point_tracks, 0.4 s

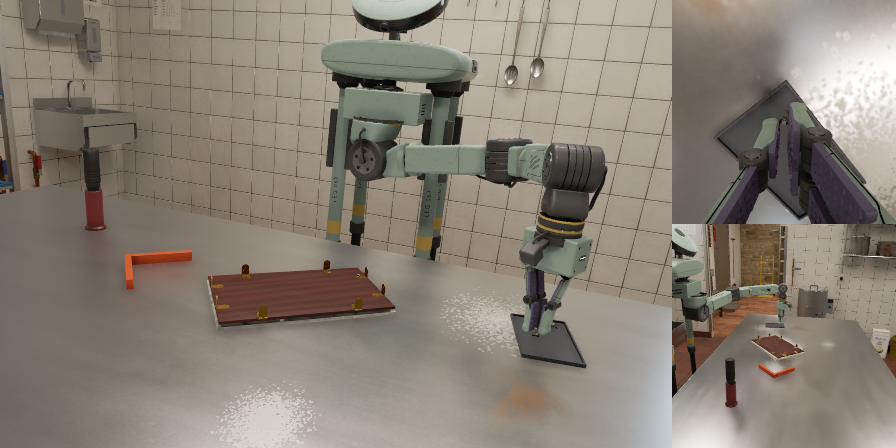R 323 154 785, -7 96 28, -63 -26 73, 6. Base. Camera 403, 8 -95 -29
0: (553.9, 248.6, 0.751)
1: (546.6, 323.3, 0.776)
2: (531.4, 316.7, 0.794)
base: (0.000, 0.000, 0.000)

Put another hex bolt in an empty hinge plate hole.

0: (495.1, 225.9, 0.762)
1: (488.2, 298.9, 0.791)
2: (476.4, 294.8, 0.803)
